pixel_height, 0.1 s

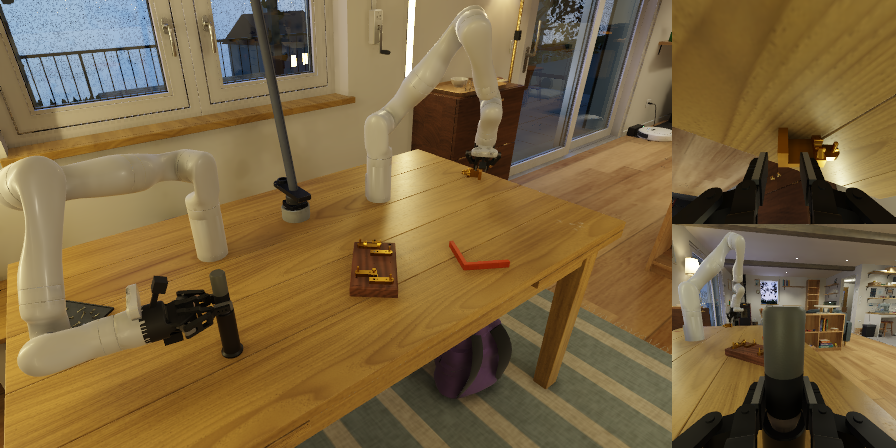R -259 550 682, 91 -1 42, 42 -1 -91, 31. L 567 617 1593, 15 87 48, -96 0 30, 30. Camera 687, -1 48 88, 100 3 0

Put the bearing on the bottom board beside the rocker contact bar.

R218302137500500500490 L480167057
